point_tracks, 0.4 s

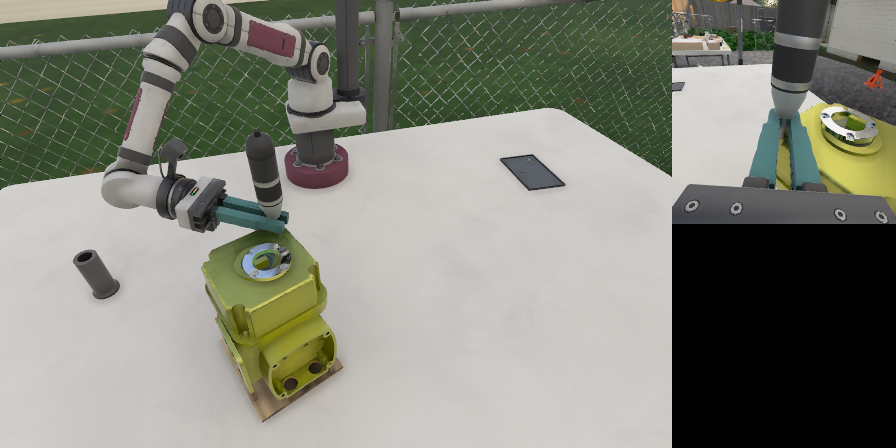R -85 -4 551, 97 23 -9, -22 66 -72, 10. Camera 561, -4 -76 -65
0: (200.4, 202.1, 0.562)
1: (280.5, 213.8, 0.561)
2: (273.7, 227.1, 0.540)

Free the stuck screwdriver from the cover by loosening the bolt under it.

0: (201.1, 202.4, 0.562)
1: (282.8, 210.9, 0.567)
2: (272.6, 230.5, 0.534)
